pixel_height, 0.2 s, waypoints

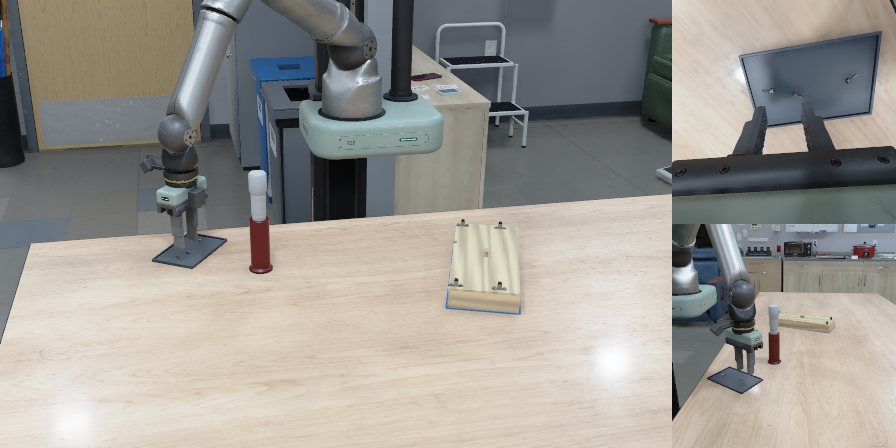R -308 725 1623, 0 100 0, 43 0 90, 36. Base. Camera 771, 0 39 92, 100 0 0

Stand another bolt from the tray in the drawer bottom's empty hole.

R184238047500518500500
